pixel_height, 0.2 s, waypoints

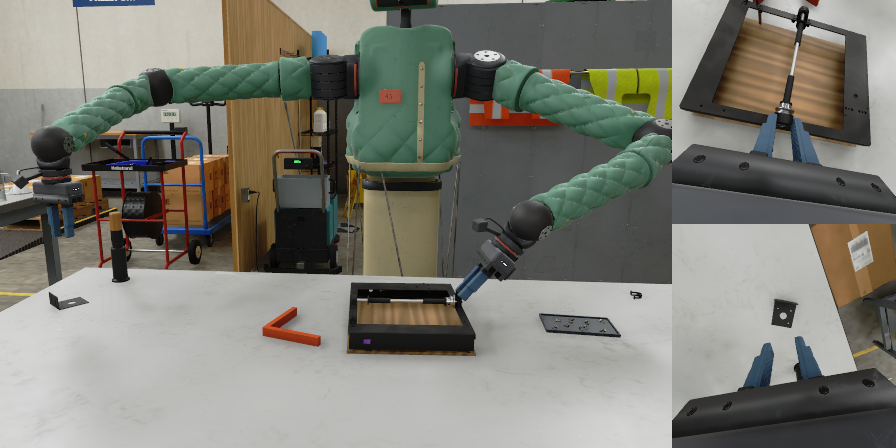R -659 294 1276, 1 100 0, -93 0 35, 31. L 278 398 1132, -64 77 3, 5 0 100, 21. Camera 475, 0 21 98, 100 0 0

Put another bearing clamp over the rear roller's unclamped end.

R062231182 L463293073500500500479
